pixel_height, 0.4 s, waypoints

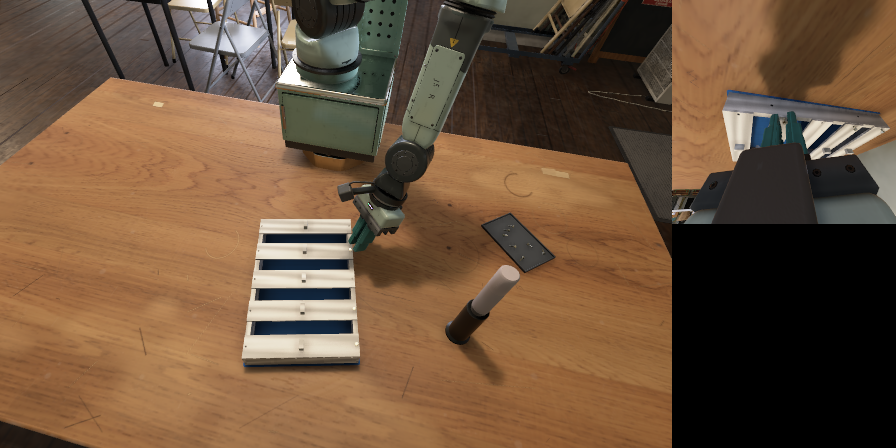R 69 587 410, -32 93 -16, 44 0 -90, 11. Camera 651, 3 79 62, 100 -4 0

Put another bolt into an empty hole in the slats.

R429229072514519463500
